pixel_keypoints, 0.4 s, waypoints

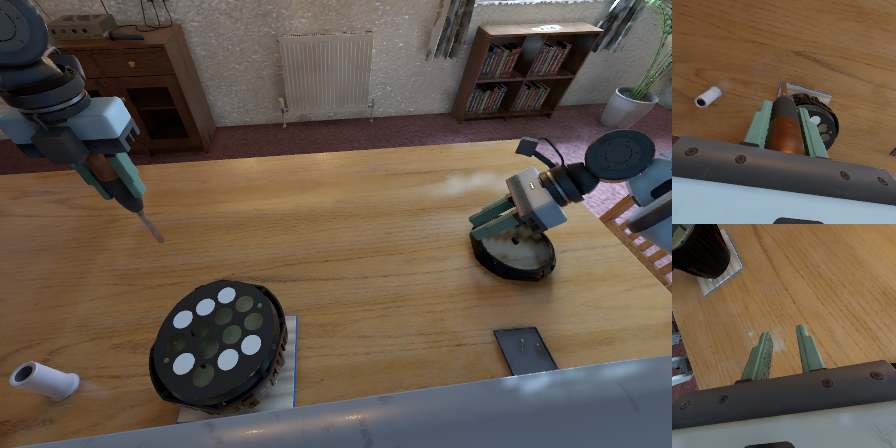R 266 3 533, -64 47 60, 23 -63 74, 30. L -308 -51 411, 0 64 77, 99 -9 8, 30. Base. Camera 629, 0 -66 -75

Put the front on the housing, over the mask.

R718448607658505633665490616 L224328500293445497278446503 B500499500
